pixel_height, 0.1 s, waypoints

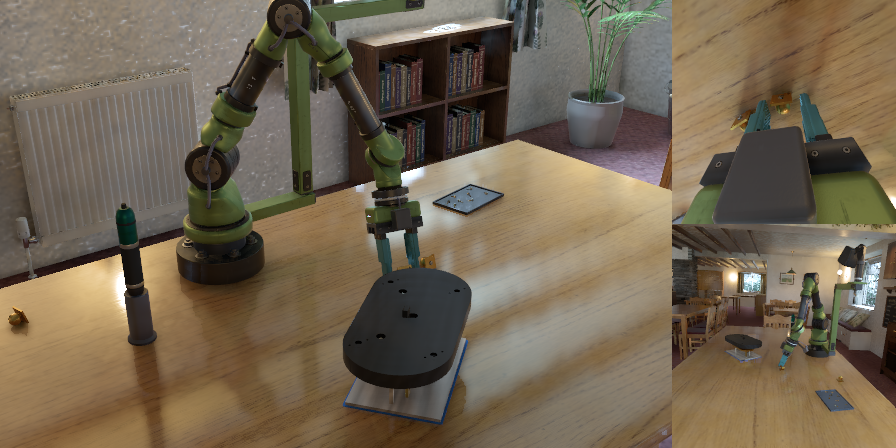R 109 700 1327, 13 94 -32, -93 0 -36, 45. Camera 718, -1 42 91, 100 2 0

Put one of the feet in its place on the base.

R400267017500500501460
